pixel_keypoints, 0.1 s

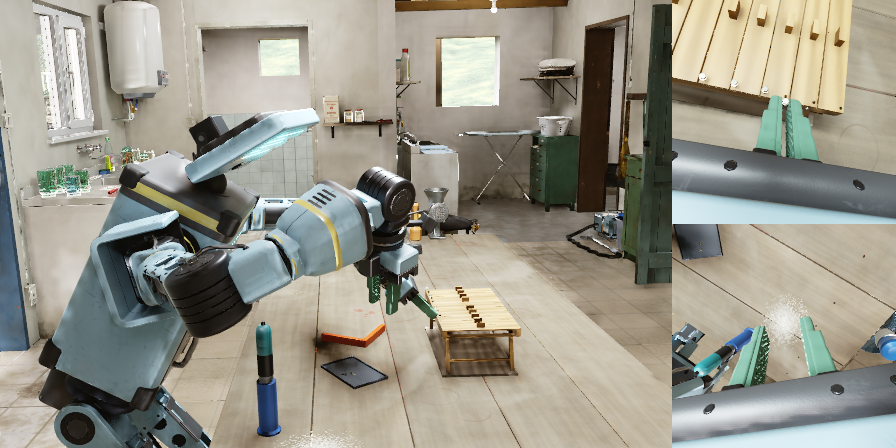R 81 132 1098, 2 86 52, 65 38 -65, 32. L 227 211 1531, 72 68 14, 0 20 -98, 6. Base. Camera 1416, -3 -98 -20

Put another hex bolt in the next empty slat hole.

R547525500 L559581500595633502594628498 B500500500
